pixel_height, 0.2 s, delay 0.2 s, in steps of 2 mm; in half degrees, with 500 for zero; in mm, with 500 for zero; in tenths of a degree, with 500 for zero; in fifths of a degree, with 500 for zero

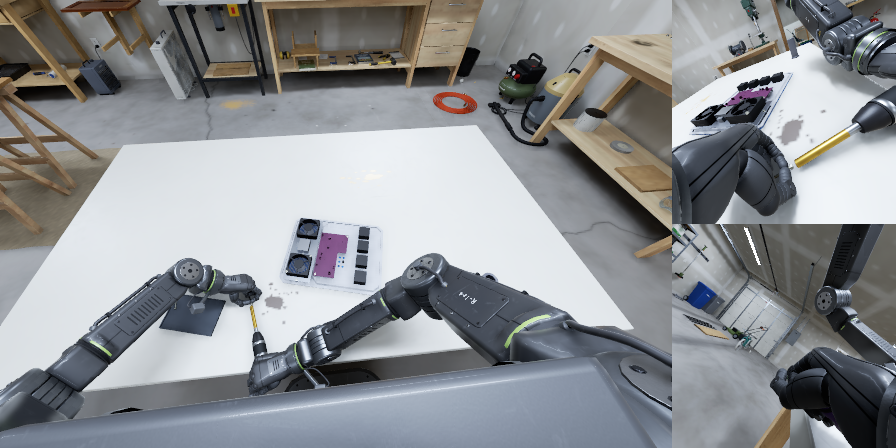R -194 697 18, -56 78 -29, -76 -62 -22, 0, tips 29 55 85, 17 34 55, 4 31 58, -7 25 56, -18 24 54. L -243 697 223, 16 95 -28, -88 1 -48, 0, tips 15 -34 89, 16 -44 91, 6 -37 55, -8 -36 49, -18 -35 44. Base. Head -6 54. Camera 1454, 0 81 59, 100 0 0

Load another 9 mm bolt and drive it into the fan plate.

R253384377501500500500t499501500i499506493m501507486r499510486l499510485 L251302378500500500500t501497499i500502498m500500500r500500499l500500500 B500500500 E500500
